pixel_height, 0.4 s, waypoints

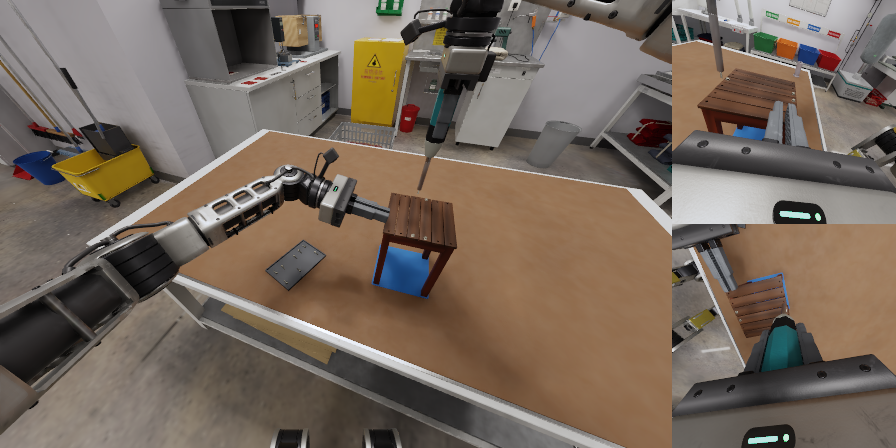R 194 161 428, 0 100 0, 27 0 96, 34. L 96 307 345, 94 17 -29, -29 0 -96, 6. Base. Head 0 44. Camera 530, 0 70 72, 100 0 0

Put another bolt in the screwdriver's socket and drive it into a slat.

R437129362500500500467 L368212220505503508502 B500500500
